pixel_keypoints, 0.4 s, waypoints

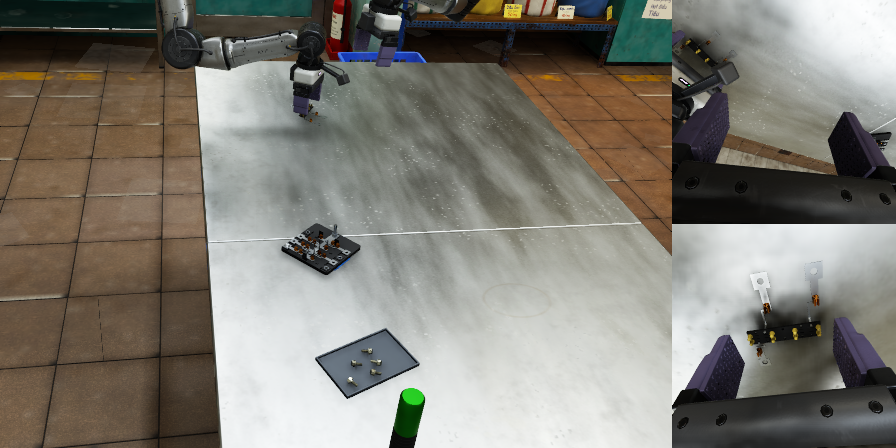R -77 -325 1867, -9 81 58, -31 53 -79, 84. L 87 -409 1680, -22 83 51, 48 54 -69, 94. Base. Camera 867, 9 -81 -58

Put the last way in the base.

R474260504476313502464335506 L548170500
